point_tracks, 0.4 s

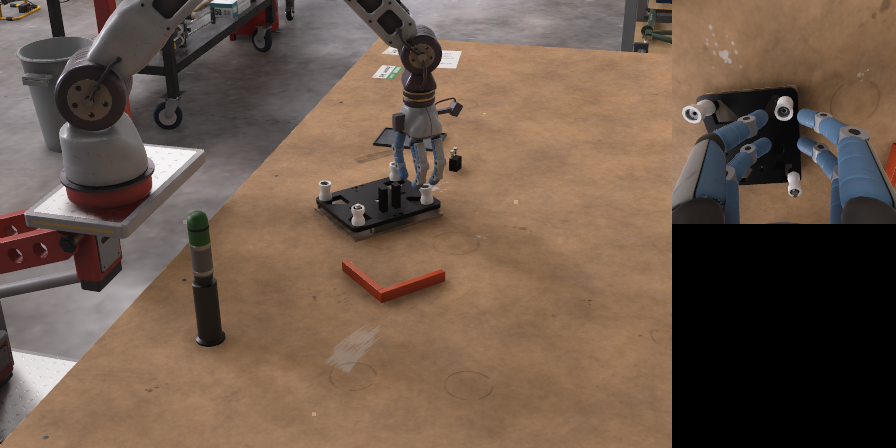R 159 -93 1973, 3 88 47, 43 41 -81, 32, tips 18 -25 147, 18 23 146, -18 24 146, -18 -24 146. Base. Camera 928, -4 -88 -46
0: (417.8, 116.1, 1.917)
1: (410.9, 169.4, 1.994)
2: (424.3, 179.4, 1.952)
3: (0.018, -0.025, 0.147)
4: (0.018, 0.023, 0.146)
5: (-0.018, 0.024, 0.146)
6: (-0.018, -0.024, 0.146)
base: (0.000, 0.000, 0.000)

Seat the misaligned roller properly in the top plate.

0: (417.8, 119.0, 1.920)
1: (410.4, 171.7, 1.998)
2: (425.0, 182.6, 1.953)
3: (0.018, -0.026, 0.147)
4: (0.018, 0.026, 0.147)
5: (-0.018, 0.027, 0.147)
6: (-0.018, -0.027, 0.147)
